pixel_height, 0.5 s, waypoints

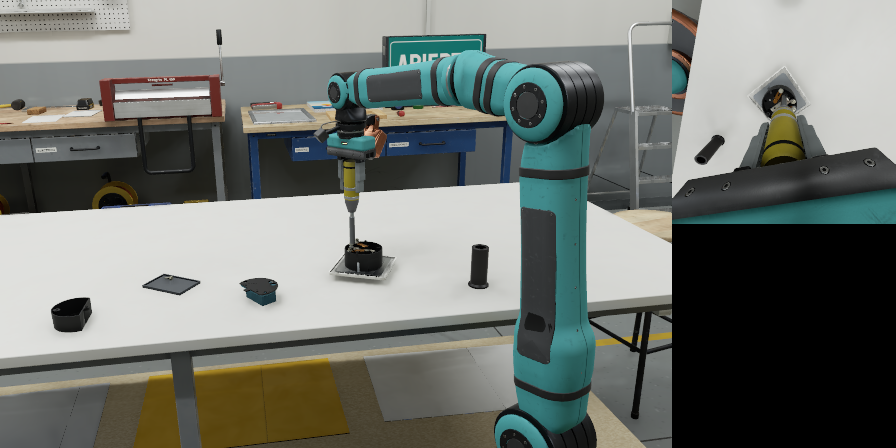R 30 383 1438, 1 100 0, -76 0 65, 36. Camera 607, -1 32 95, 100 2 0

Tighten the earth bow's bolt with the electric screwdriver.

R355182225499500500490
